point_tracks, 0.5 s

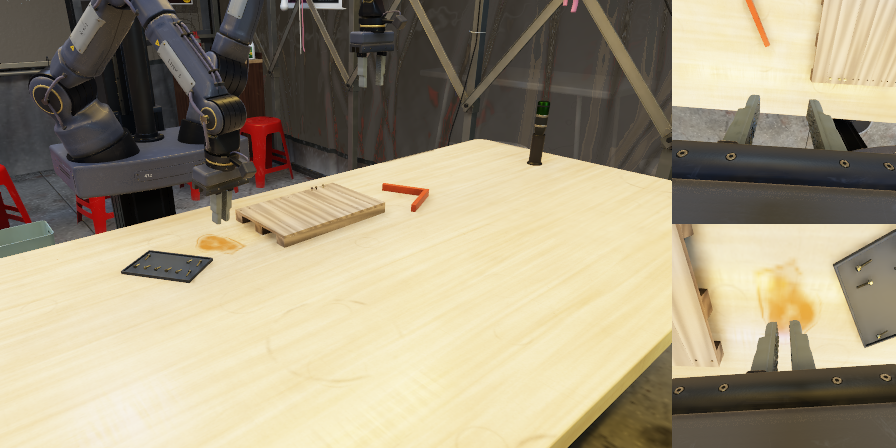R -245 -17 1067, -13 86 50, -64 31 -70, 11. L 91 -367 1292, 0 92 40, -77 25 -58, 48. Base. Camera 477, 0 -92 -40
0: (220.9, 163.5, 1.007)
1: (225.7, 213.0, 1.078)
2: (213.9, 217.3, 1.056)
10: (371.5, 30.7, 1.245)
11: (360.5, 81.6, 1.272)
12: (379.7, 79.3, 1.312)
base: (0.000, 0.000, 0.000)

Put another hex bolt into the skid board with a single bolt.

0: (173.1, 189.0, 0.902)
1: (190.4, 230.3, 0.996)
2: (174.1, 231.7, 0.990)
10: (371.4, 30.6, 1.245)
11: (360.4, 81.6, 1.273)
12: (379.6, 79.3, 1.312)
